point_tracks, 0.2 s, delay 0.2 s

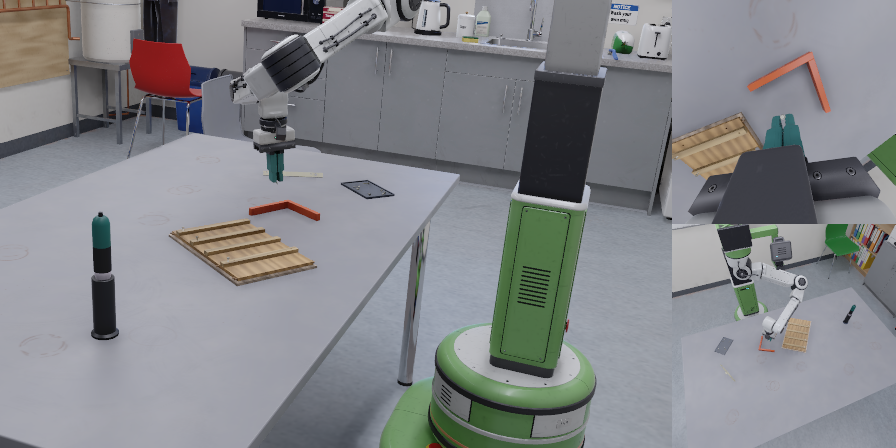R -152 -121 1986, 2 93 36, 89 -18 41, 6. Base. Camera 682, 7 -94 -34
0: (272.8, 129.2, 1.943)
1: (270.2, 176.1, 1.980)
2: (279.7, 174.6, 1.991)
base: (0.000, 0.000, 0.000)

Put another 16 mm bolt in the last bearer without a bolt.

0: (259.5, 139.2, 1.846)
1: (251.5, 185.0, 1.899)
2: (261.4, 184.3, 1.908)
